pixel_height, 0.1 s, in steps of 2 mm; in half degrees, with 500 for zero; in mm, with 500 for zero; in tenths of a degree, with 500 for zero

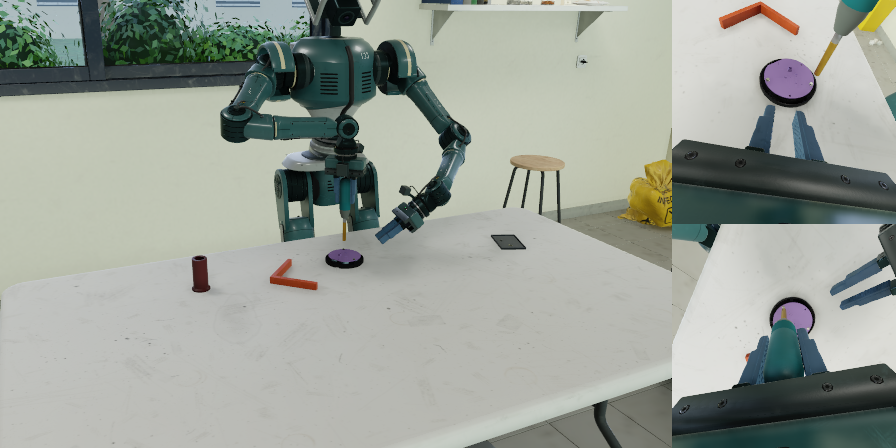R 33 553 1745, 0 100 0, 97 0 -25, 33. L 142 664 1726, -78 59 -21, -24 3 97, 23. Base. Camera 1491, 0 34 94, 100 -1 0

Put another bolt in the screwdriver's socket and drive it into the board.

R344197469500500500482 L397236413500503486500 B500500500
